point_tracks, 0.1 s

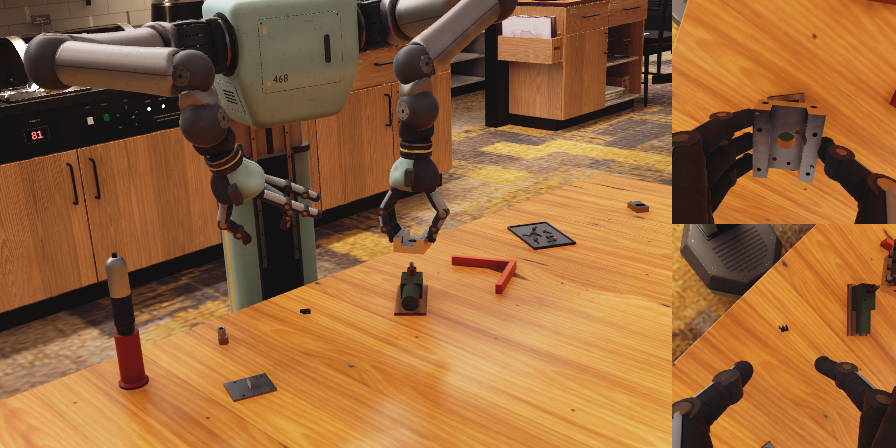R -125 9 1497, 36 73 58, 93 -34 -15, 55, tips 0 -37 145, 23 102 129, 0 35 147, -23 100 131. L 145 15 1623, -1 96 29, 94 11 -31, 51, tips 0 37 145, 23 -32 146, 0 -32 146, -23 -32 146. Base. Camera 660, -6 -95 -32
0: (233.8, 175.9, 1.427)
1: (243.8, 235.2, 1.503)
2: (283.0, 220.8, 1.491)
3: (0.000, -0.037, 0.145)
4: (0.023, 0.102, 0.129)
5: (0.000, 0.035, 0.147)
6: (-0.023, 0.100, 0.131)
10: (414.2, 169.3, 1.589)
11: (430.1, 233.3, 1.612)
12: (393.4, 229.1, 1.634)
13: (0.000, 0.037, 0.145)
14: (0.023, -0.032, 0.146)
15: (0.000, -0.032, 0.146)
16: (-0.023, -0.032, 0.146)
base: (0.000, 0.000, 0.000)

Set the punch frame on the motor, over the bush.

0: (210.1, 181.5, 1.411)
1: (216.2, 245.8, 1.476)
2: (257.2, 230.3, 1.475)
3: (0.000, -0.038, 0.145)
4: (0.023, 0.103, 0.129)
5: (0.000, 0.036, 0.147)
6: (-0.023, 0.103, 0.129)
10: (410.2, 181.2, 1.583)
11: (424.2, 242.9, 1.617)
12: (394.3, 241.6, 1.626)
13: (0.000, 0.006, 0.135)
14: (0.023, -0.014, 0.142)
15: (0.000, -0.016, 0.142)
16: (-0.023, -0.016, 0.142)
